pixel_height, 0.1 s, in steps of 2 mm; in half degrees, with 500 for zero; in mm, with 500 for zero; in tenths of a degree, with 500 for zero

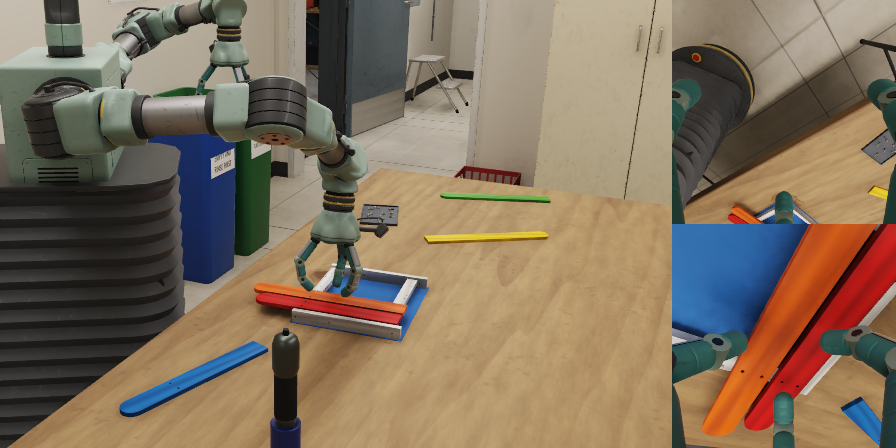R 4 610 1343, -7 98 -19, -30 -20 -93, 64, tips 0 -40 142, 35 20 142, -35 20 142. L -255 370 1920, -1 100 0, 46 0 89, 140, tips 0 78 147, 68 -39 147, -68 -39 147. Base. Camera 1421, 1 34 94, 100 -2 0

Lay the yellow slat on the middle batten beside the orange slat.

R332281412501511497501t500500500i500500500m500500500 L229100526500500500499t500500500i500500500m500500500 B500500500
